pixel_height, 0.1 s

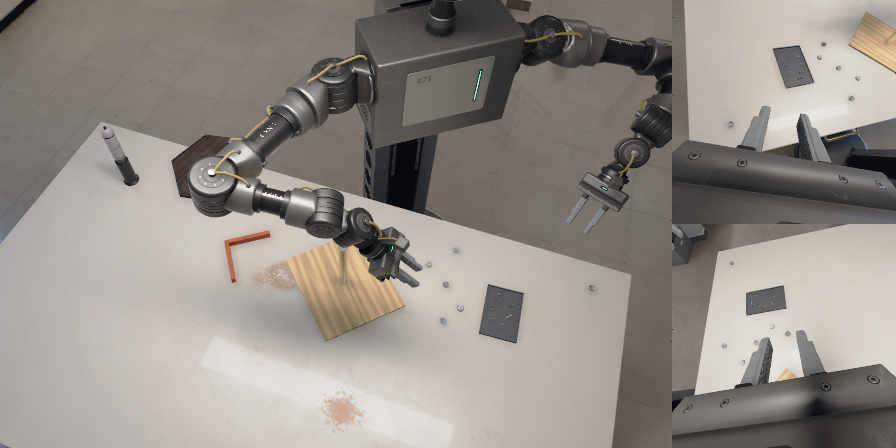R 149 1166 643, 69 71 -17, -24 1 -97, 32. L 578 1214 808, -49 71 -51, -72 0 70, 36. Base. Camera 1402, -2 83 56, 100 3 0

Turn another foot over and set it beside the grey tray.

R413275229 L578225181500500500500 B500500500
